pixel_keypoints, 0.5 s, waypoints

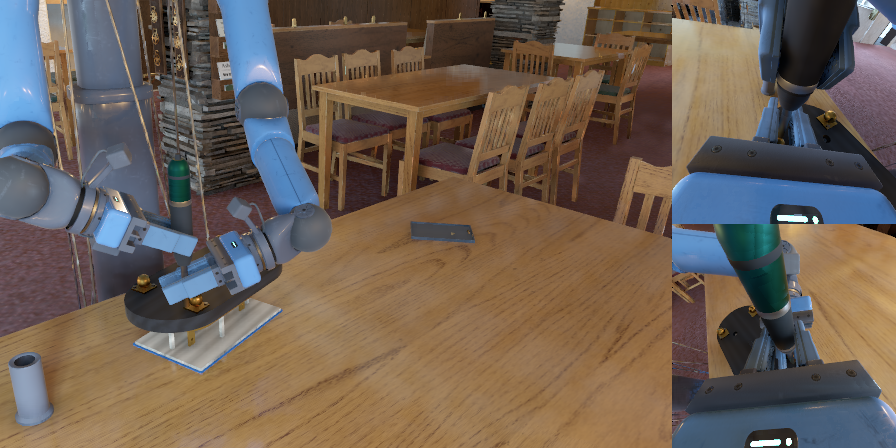R -219 21 866, 76 29 58, 46 39 -80, 30. L -240 94 890, -88 39 -25, -41 -39 82, 19. Base. Camera 573, 3 -92 -38

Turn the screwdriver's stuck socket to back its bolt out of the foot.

R263482500344516486348525514 L411544499335589490337599508 B500500500
